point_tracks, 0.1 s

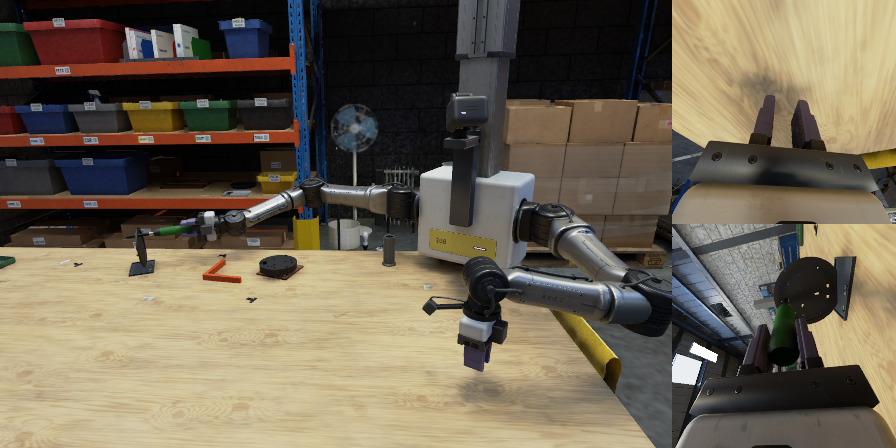R -529 16 1489, -98 11 -18, 4 95 31, 30. L 283 270 852, 2 95 31, 60 -26 75, 24. Base. Camera 583, -3 -95 -31
0: (219.4, 224.0, 1.511)
1: (183.2, 220.8, 1.481)
2: (185.4, 234.3, 1.497)
10: (481.0, 304.2, 0.815)
11: (479.8, 352.0, 0.868)
12: (472.1, 362.9, 0.835)
base: (0.000, 0.000, 0.000)

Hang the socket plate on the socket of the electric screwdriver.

0: (216.3, 220.5, 1.503)
1: (180.6, 220.4, 1.478)
2: (181.3, 226.0, 1.484)
10: (480.7, 304.2, 0.815)
11: (479.5, 352.0, 0.869)
12: (471.8, 362.9, 0.835)
